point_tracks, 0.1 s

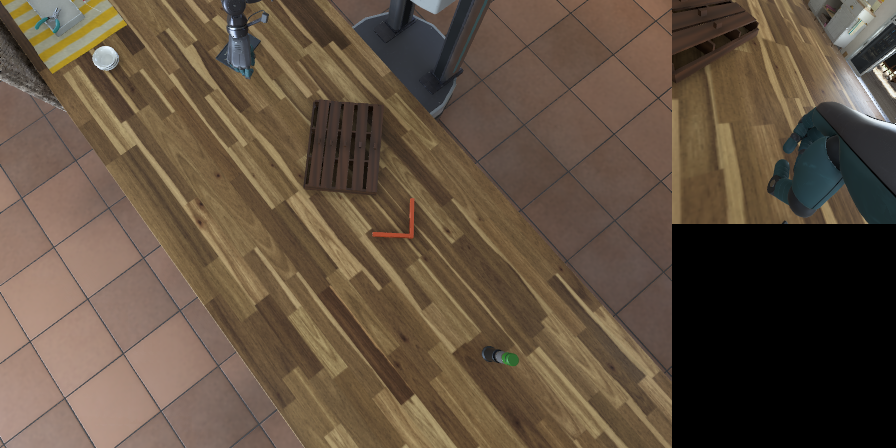R -280 -519 1477, 10 11 99, -12 99 -10, 0, tips 18 35 104, 19 60 104, 6 36 87, -9 31 78, -18 32 70. Base. Camera 1434, -2 -21 -98
0: (240.0, 49.8, 1.359)
1: (251.7, 64.8, 1.478)
2: (250.8, 70.5, 1.476)
3: (0.018, 0.035, 0.104)
4: (0.019, 0.060, 0.104)
5: (0.006, 0.036, 0.087)
6: (-0.009, 0.031, 0.078)
7: (-0.018, 0.032, 0.070)
base: (0.000, 0.000, 0.000)

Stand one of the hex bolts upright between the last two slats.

0: (229.5, 40.2, 1.371)
1: (242.2, 55.2, 1.490)
2: (241.4, 60.9, 1.489)
3: (0.017, 0.034, 0.105)
4: (0.018, 0.060, 0.104)
5: (0.006, 0.036, 0.086)
7: (-0.018, 0.032, 0.071)
